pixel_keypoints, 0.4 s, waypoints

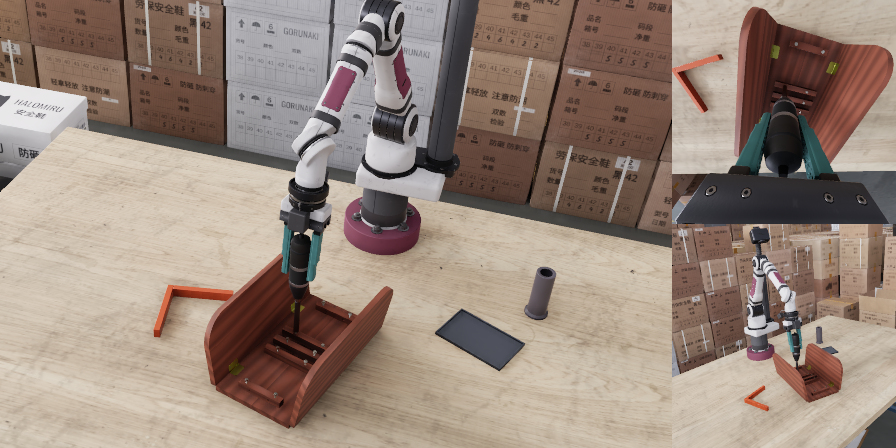R -66 82 1599, -12 87 48, 92 28 -27, 37. Camera 1195, 7 -80 -59

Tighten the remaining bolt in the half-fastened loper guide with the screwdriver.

R469480503451562501475574503
